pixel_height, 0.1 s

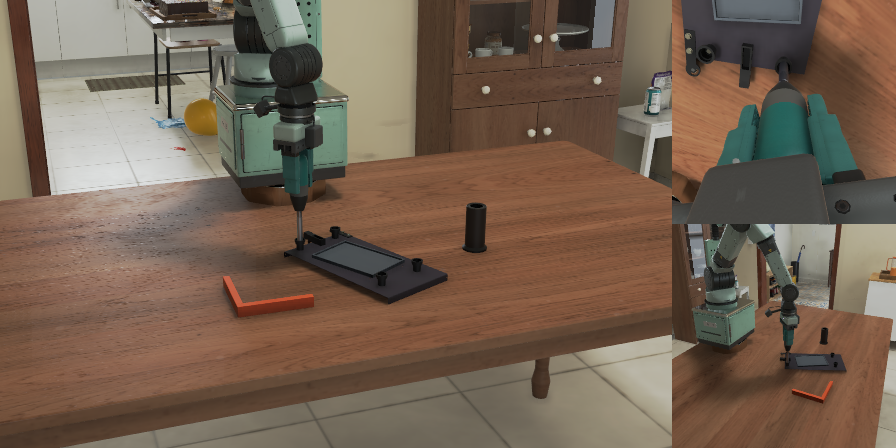R -75 538 1656, 0 100 0, -47 0 -88, 37. Camera 685, 0 35 94, 100 1 0

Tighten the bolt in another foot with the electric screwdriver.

R298183146500500500463
